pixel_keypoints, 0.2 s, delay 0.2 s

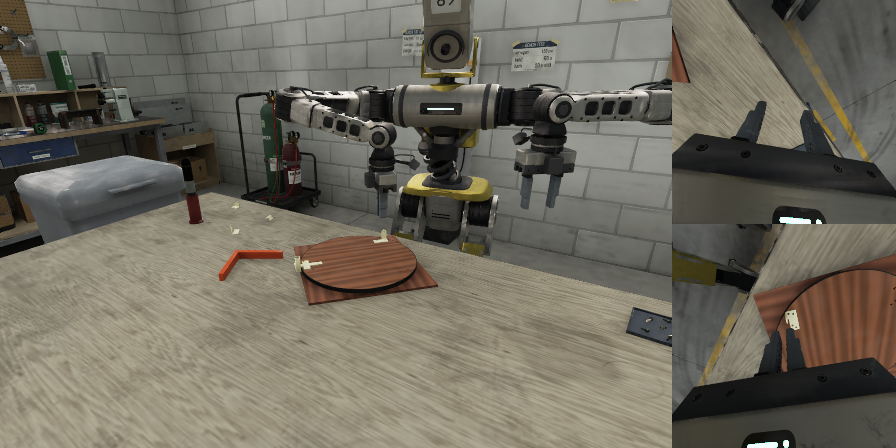R 126 -32 1099, 4 93 37, 17 36 -92, 8. L 461 -49 913, 3 93 37, 100 -5 4, 49. Base. Camera 481, -4 -93 -37

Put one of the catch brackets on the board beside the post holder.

R536415519535475522537481515 L692391491700469489669470495 B500500403
